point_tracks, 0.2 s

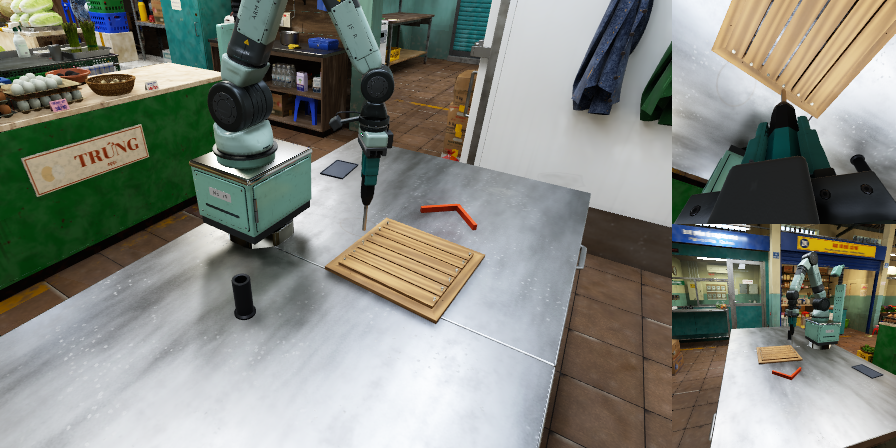R 81 -117 983, -4 84 54, 15 54 -83, 32. Camera 649, 2 -85 -53
0: (372.2, 128.3, 0.918)
1: (365.7, 170.9, 1.004)
2: (370.2, 180.2, 0.961)

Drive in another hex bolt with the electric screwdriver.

0: (370.9, 130.6, 0.924)
1: (365.3, 173.8, 1.006)
2: (368.9, 181.3, 0.971)
